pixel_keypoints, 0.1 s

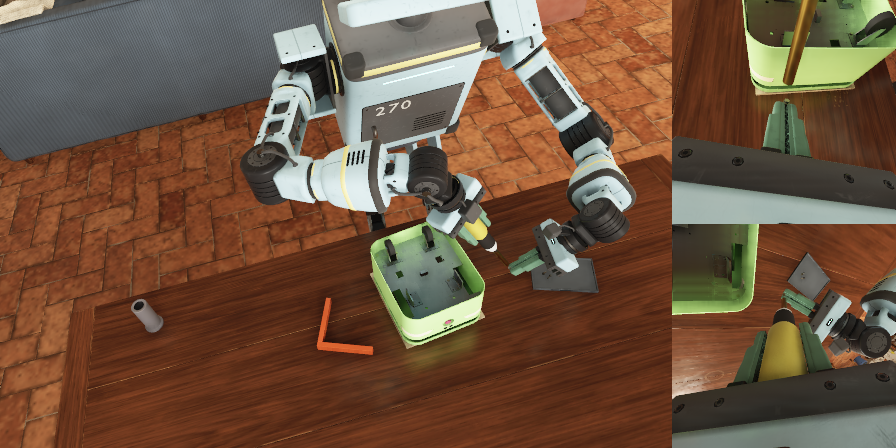R 283 13 1005, 60 49 63, 58 -81 8, 36. L 404 99 1125, -65 51 56, -4 -76 64, 2. Base. Camera 1862, -13 -63 -77

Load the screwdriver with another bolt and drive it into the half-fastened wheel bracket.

R612463502634523502646495501 L726525500676560498678568502 B500500500
